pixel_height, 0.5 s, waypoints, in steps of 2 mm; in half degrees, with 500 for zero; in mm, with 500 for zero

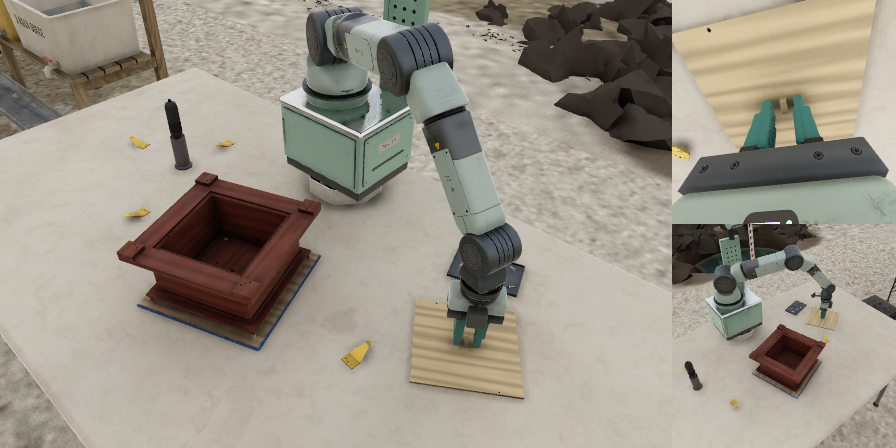R 244 798 626, 0 100 0, 99 0 -17, 26. Camera 1583, 0 64 77, 100 0 0

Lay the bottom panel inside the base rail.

R466339389500500500500
